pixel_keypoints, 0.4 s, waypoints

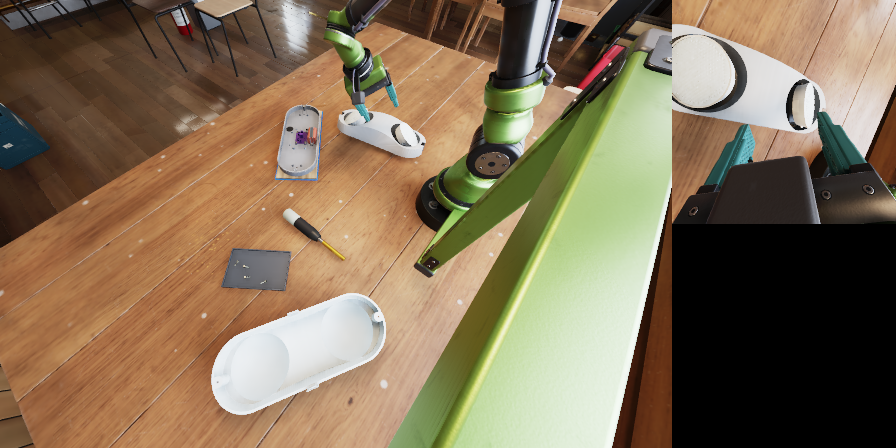R 122 -322 622, 52 28 81, 85 -26 -45, 73. Camera 527, 0 -47 -88

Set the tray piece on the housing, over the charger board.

R548245522531317512563317541
